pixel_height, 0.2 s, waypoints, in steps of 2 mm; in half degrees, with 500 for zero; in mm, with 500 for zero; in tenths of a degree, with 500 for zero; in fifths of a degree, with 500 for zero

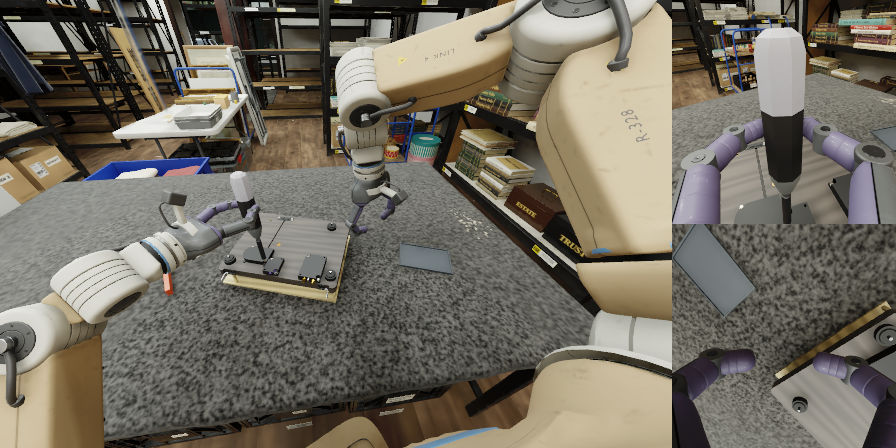R 91 338 408, 19 98 10, -80 21 -56, 44, tips 0 -30 130, 0 30 130. L -184 264 377, 45 11 89, 89 -2 -45, 25, tips 0 21 145, 0 -21 146. Base. Head -28 39. Camera 1271, 0 63 77, 100 0 0

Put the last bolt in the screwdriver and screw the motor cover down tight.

R370215477497547509499i500500500 L245206504500500500485t500470486i500543473 B500500500
